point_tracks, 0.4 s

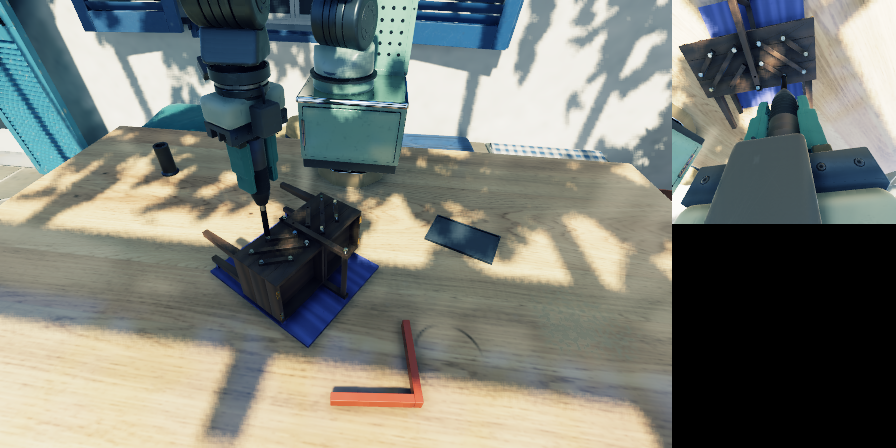R -114 -69 463, -2 75 66, -60 52 -61, 32. Camera 502, 1 -75 -66
0: (242.4, 91.1, 0.384)
1: (269.9, 168.2, 0.479)
2: (242.9, 183.5, 0.447)

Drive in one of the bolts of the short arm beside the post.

0: (243.1, 95.3, 0.388)
1: (267.9, 172.1, 0.480)
2: (246.3, 184.6, 0.454)
